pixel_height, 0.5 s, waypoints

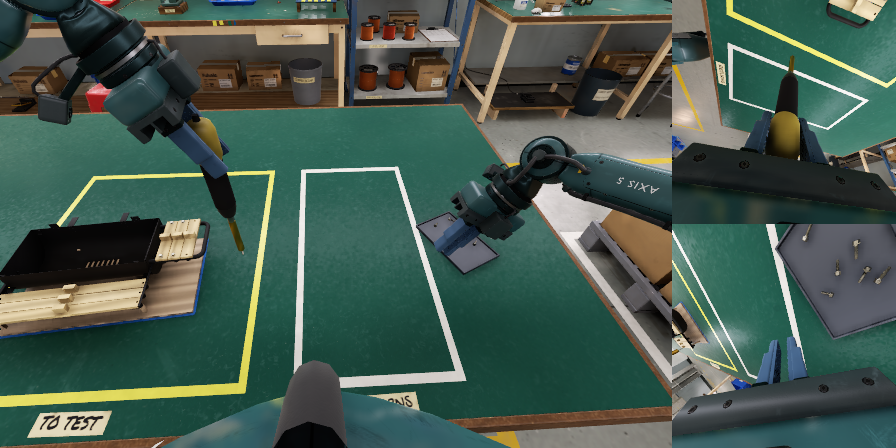R 199 447 388, -53 84 -6, 84 54 2, 11. L -150 230 348, 43 90 8, -20 1 98, 35. Base. Camera 513, 0 71 71, 100 0 0

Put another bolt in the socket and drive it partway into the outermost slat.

R465230064471570459500 L156145283500497500465 B500500500
